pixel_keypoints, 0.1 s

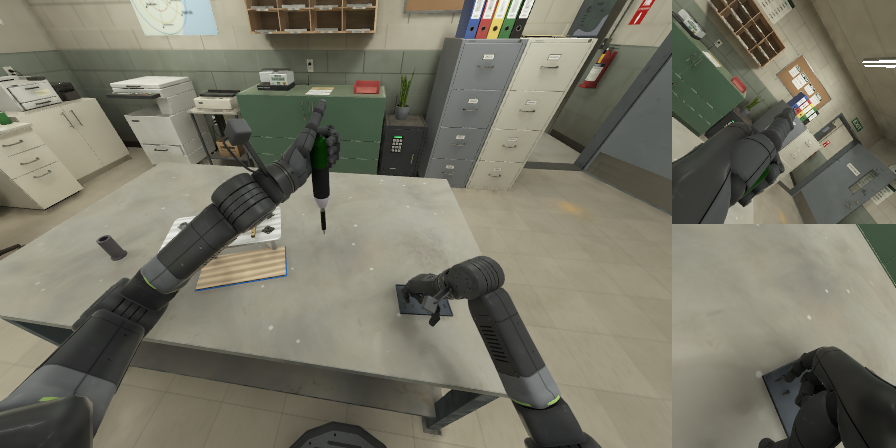R 224 232 603, 11 85 51, -50 -40 77, 47, tips 15 5 123, 15 89 124, 6 43 74, -10 40 66, -22 40 59. L 27 -157 419, 97 -20 10, 22 73 -65, 0, tips 65 -95 80, 22 -42 77, 5 -39 77, -11 -36 75, -29 -44 76. Base. Head 7 38. Camera 1377, -1 -76 -65

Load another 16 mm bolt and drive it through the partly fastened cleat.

R585578499592642494571613505t500500500i500500500m500500499r500500500l500500500 L421387513485374525482364532t499500500i500500495m500499494r500499496l500500498 B500500500
